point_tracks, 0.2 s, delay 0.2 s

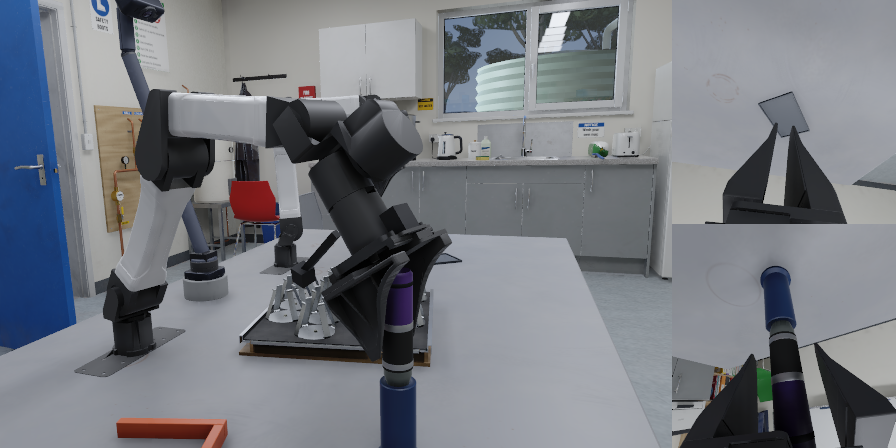R 57 122 531, 47 86 -20, 61 -15 78, 66. L 116 -80 1409, 25 96 8, 34 -17 93, 15. Camera 344, -3 -99 -16
0: (335.6, 239.3, 0.555)
1: (365.7, 351.1, 0.498)
2: (408.0, 324.8, 0.565)
10: (365.4, 153.4, 1.399)
11: (377.6, 194.1, 1.426)
12: (374.3, 195.6, 1.393)

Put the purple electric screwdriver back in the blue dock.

0: (322.2, 228.3, 0.564)
1: (350.5, 336.7, 0.507)
2: (393.9, 312.5, 0.574)
10: (365.5, 153.5, 1.399)
11: (377.7, 194.2, 1.426)
12: (374.3, 195.6, 1.393)
